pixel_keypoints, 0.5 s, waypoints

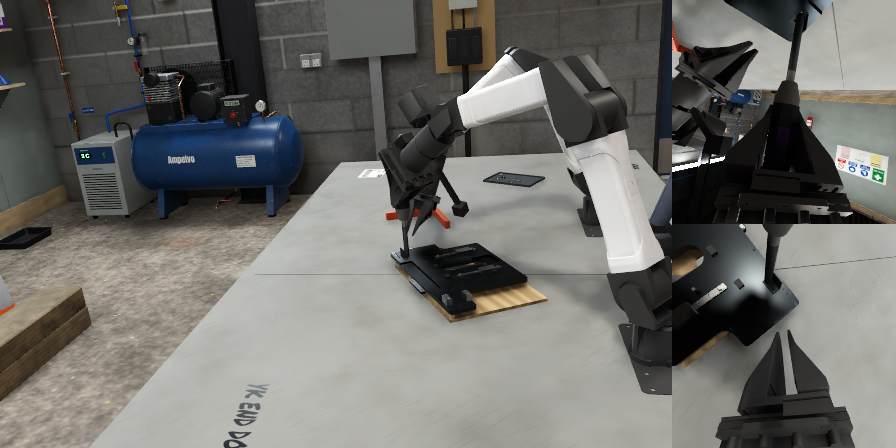R 164 13 1423, -29 94 -15, -95 -27 17, 11. L 132 -47 1320, -42 44 80, -77 29 -57, 30. Camera 540, -10 -94 -32

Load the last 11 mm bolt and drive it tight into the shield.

R588431500580510500567505500 L595420500557468502570461498
